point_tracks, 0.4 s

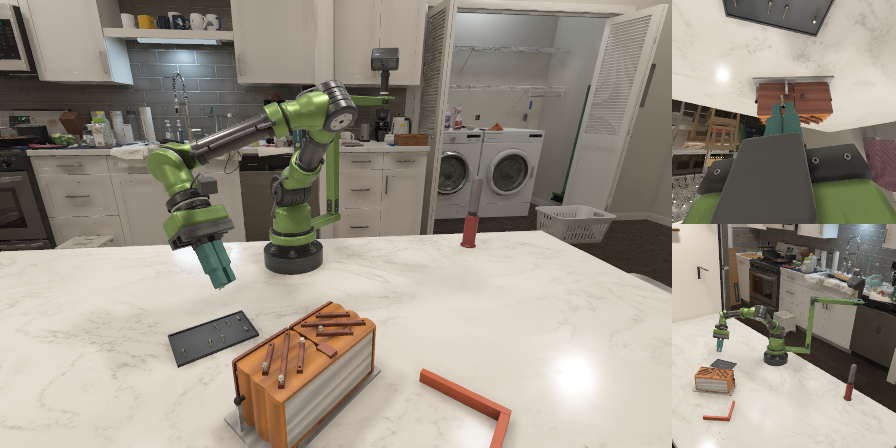R -189 91 543, 44 89 -9, 55 -19 82, 6. Camera 417, 0 -94 -33
0: (193.1, 213.3, 0.554)
1: (215.4, 279.8, 0.533)
2: (228.3, 274.8, 0.554)

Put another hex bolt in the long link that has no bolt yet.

0: (211.4, 226.0, 0.536)
1: (262.1, 274.4, 0.509)
2: (269.1, 269.6, 0.527)
